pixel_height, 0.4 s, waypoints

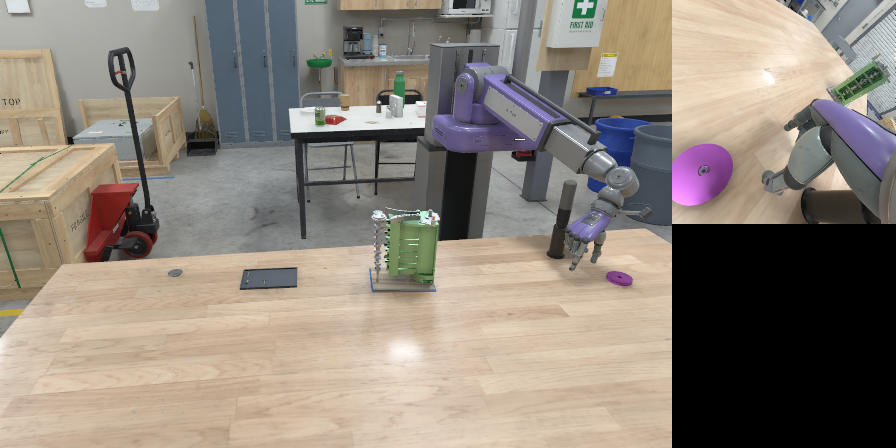R 647 620 1092, 0 100 -1, -89 0 -46, 43, tips 15 5 122, 15 90 122, 6 36 87, -8 31 78, -18 32 70. Base. Camera 659, -1 42 91, 100 1 0

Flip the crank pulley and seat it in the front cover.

R608259051501450495500t500500500i500500500m500500500r500500500l500500500 B500500500
